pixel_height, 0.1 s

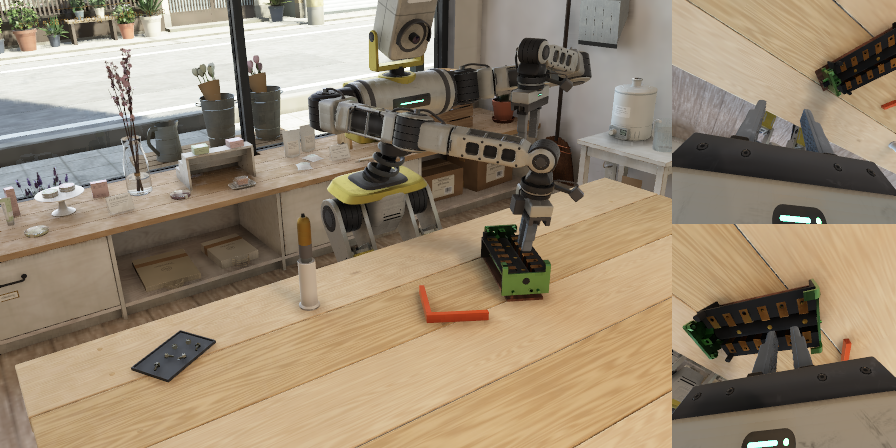R 392 642 1333, -9 99 10, 4 11 -99, 19. L 462 479 1616, 0 100 0, -66 0 -75, 49. Base. Camera 760, -2 40 92, 100 5 0

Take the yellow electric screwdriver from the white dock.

R518230146499505500503 L526134282 B500500500
